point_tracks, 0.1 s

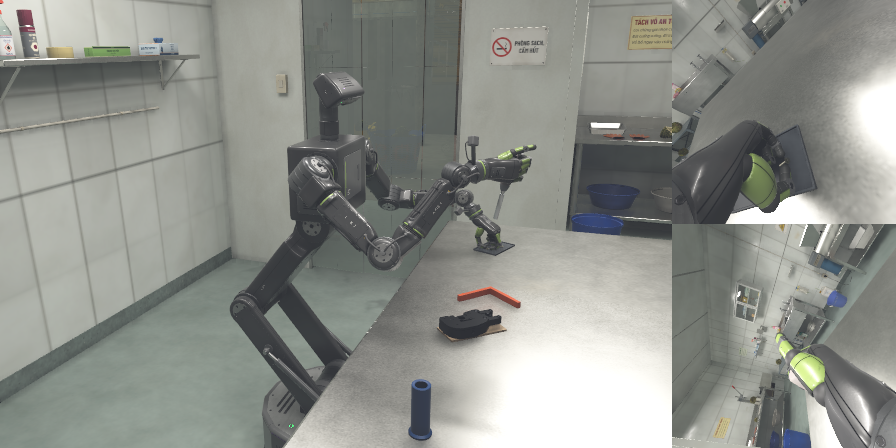R 523 -209 1623, 53 -50 68, 85 35 -40, 0, tips 65 95 80, 22 55 84, 5 52 82, -12 50 80, -30 55 81. L 585 102 2155, 6 96 27, -82 -11 56, 3, tips 17 -34 106, 18 -60 107, 6 -43 74, -10 -40 66, -21 -39 60. Base. Camera 749, -2 -95 -30
0: (502.3, 169.1, 1.541)
1: (512.4, 149.9, 1.627)
2: (519.2, 151.9, 1.619)
3: (0.065, 0.095, 0.080)
4: (0.022, 0.055, 0.084)
5: (0.005, 0.052, 0.082)
6: (-0.012, 0.050, 0.080)
7: (-0.030, 0.055, 0.081)
10: (487.9, 219.5, 2.122)
11: (484.5, 249.2, 2.161)
12: (490.2, 250.0, 2.149)
13: (0.017, -0.034, 0.106)
14: (0.018, -0.060, 0.107)
15: (0.006, -0.043, 0.074)
16: (-0.010, -0.040, 0.066)
17: (-0.021, -0.039, 0.060)
base: (0.000, 0.000, 0.000)

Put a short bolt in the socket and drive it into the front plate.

0: (502.4, 168.8, 1.541)
1: (512.6, 149.8, 1.627)
2: (519.3, 151.8, 1.619)
3: (0.064, 0.095, 0.080)
4: (0.022, 0.054, 0.083)
5: (0.005, 0.052, 0.081)
10: (487.8, 220.1, 2.123)
11: (484.3, 249.7, 2.163)
12: (490.1, 250.5, 2.150)
14: (0.018, -0.058, 0.107)
15: (0.006, -0.044, 0.074)
17: (-0.021, -0.039, 0.059)
